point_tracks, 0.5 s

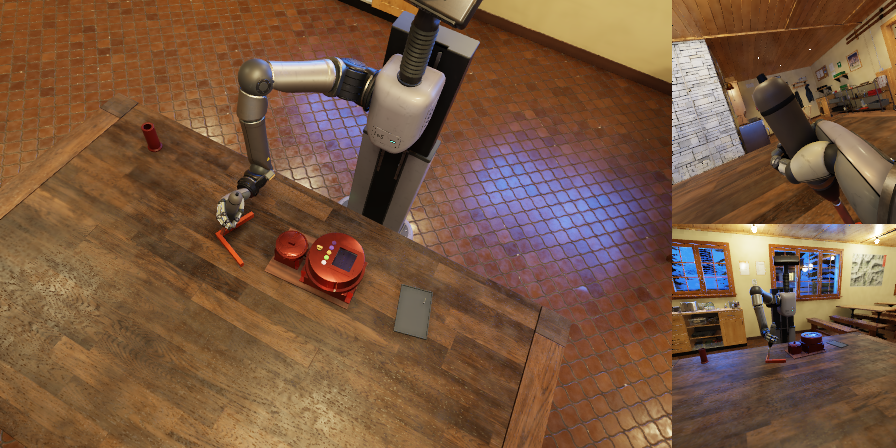R -281 2 1157, 12 95 -29, -90 -2 -44, 0, tips 14 38 102, 18 46 104, 4 46 103, -10 44 101. Base. Camera 1168, 10 -51 -85
0: (229.1, 183.1, 1.192)
1: (235.1, 223.9, 1.161)
2: (227.7, 223.8, 1.153)
3: (0.014, 0.038, 0.102)
4: (0.018, 0.046, 0.104)
5: (0.004, 0.046, 0.103)
6: (-0.010, 0.044, 0.101)
base: (0.000, 0.000, 0.000)

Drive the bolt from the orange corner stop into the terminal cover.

0: (229.3, 183.1, 1.192)
1: (235.3, 223.9, 1.162)
2: (227.8, 223.8, 1.153)
3: (0.017, 0.044, 0.100)
4: (0.017, 0.039, 0.101)
6: (-0.010, 0.043, 0.101)
